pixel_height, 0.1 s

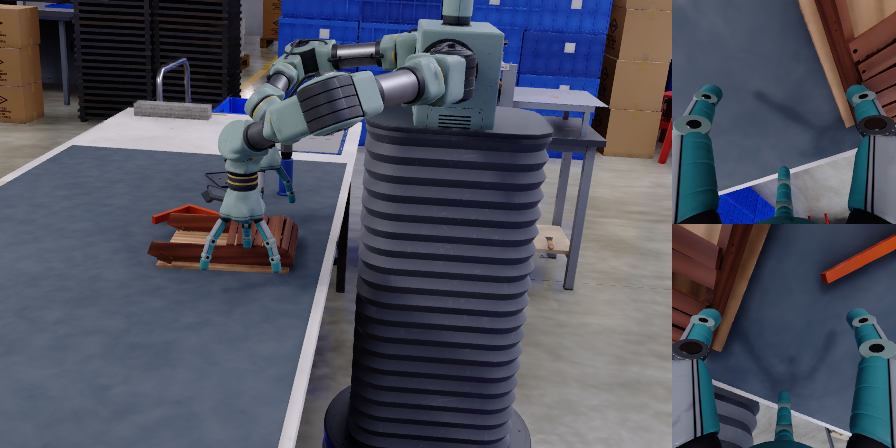R -156 589 1833, -1 100 0, 1 0 100, 142, tips 0 -83 146, 71 41 146, -71 41 147. L -161 588 1453, 1 100 0, 1 0 100, 142, tips 0 82 146, 71 -41 147, -71 -41 146. Base. Camera 652, 2 33 94, 100 -5 0

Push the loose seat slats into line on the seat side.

R261200064500500500500t500496498i500500500m500500500 L242257063t500504498i500500500m500500500 B500500500
